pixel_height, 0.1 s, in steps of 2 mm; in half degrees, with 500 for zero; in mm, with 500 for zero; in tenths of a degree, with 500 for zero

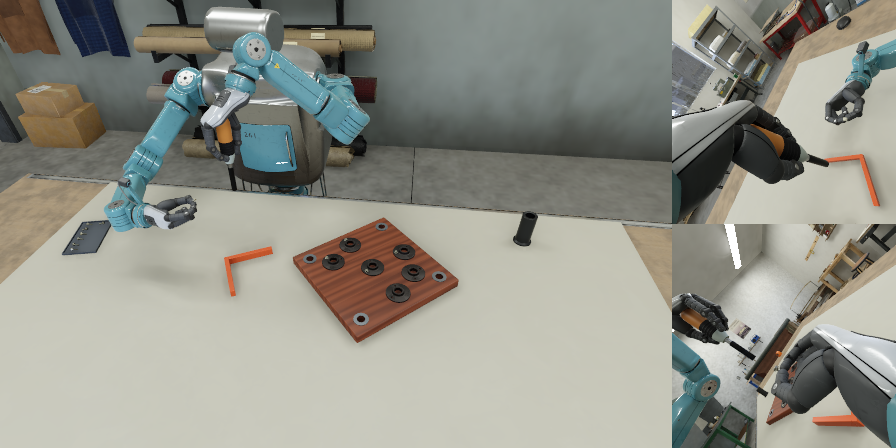R -363 594 831, 90 -16 40, 41 0 -91, 0, tips 18 40 106, 19 54 107, 6 45 64. L -257 447 810, 4 100 -8, 67 3 74, 21, tips 16 -22 125, 25 -60 126, 6 -56 125. Base. Camera 1550, -2 63 78, 100 3 0

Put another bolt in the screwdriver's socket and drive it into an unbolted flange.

R197201478500500500501t500502498i501497499m500500500 L202145561500503501485t501485497i498511496m500504499 B500500500
